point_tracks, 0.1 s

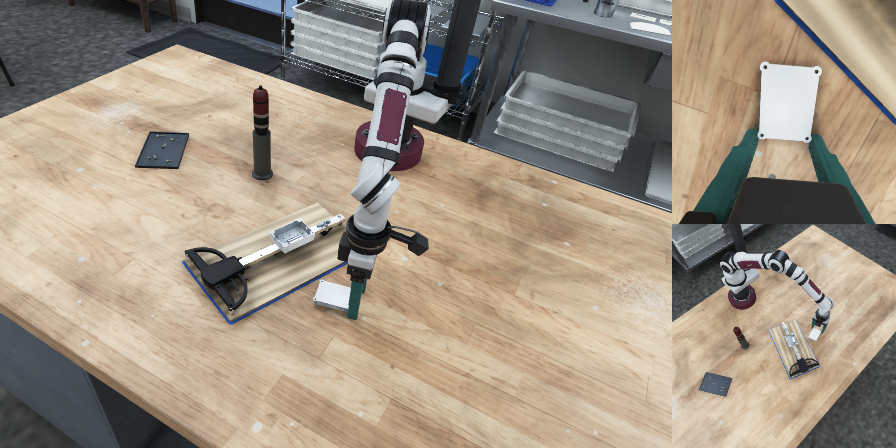R 37 132 882, -8 75 65, 25 -62 74, 51. Camera 1448, 8 -75 -66
0: (364.1, 248.9, 0.804)
1: (351.4, 313.4, 0.856)
2: (360.2, 283.7, 0.909)

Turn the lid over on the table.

0: (364.1, 249.0, 0.804)
1: (350.4, 316.5, 0.851)
2: (361.1, 281.0, 0.914)
